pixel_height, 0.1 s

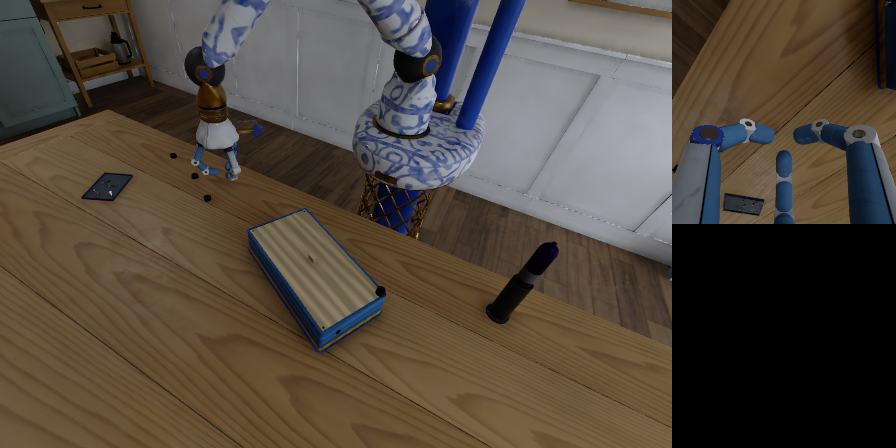R -235 478 668, 1 100 0, -25 1 -97, 24, tips 0 -20 133, 17 10 132, -17 10 132. Base. Camera 577, 6 68 73, 100 -9 0

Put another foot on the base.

R212165098500510500499t500500500i500500500m500500500 B500500500
